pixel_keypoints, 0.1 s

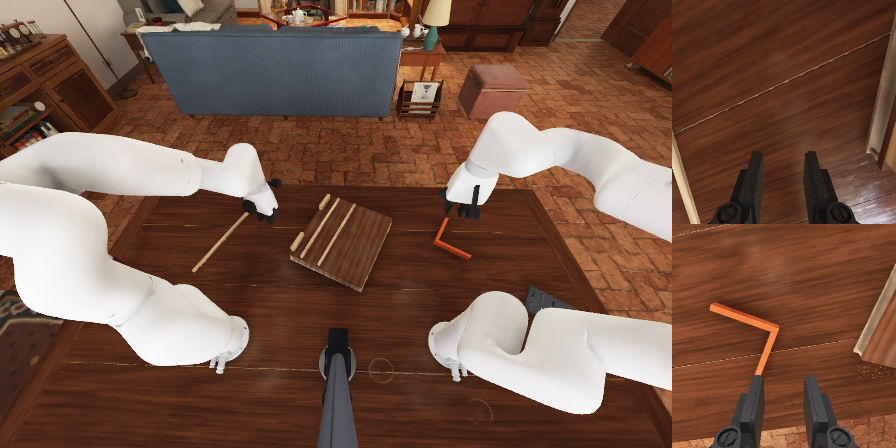R 356 -50 728, -1 59 81, -98 -17 11, 30. L -245 -26 856, 0 58 81, 89 37 -26, 30. Camera 799, 0 -59 -81

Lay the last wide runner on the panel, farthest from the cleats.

R637429500 L403455497420494497408487497
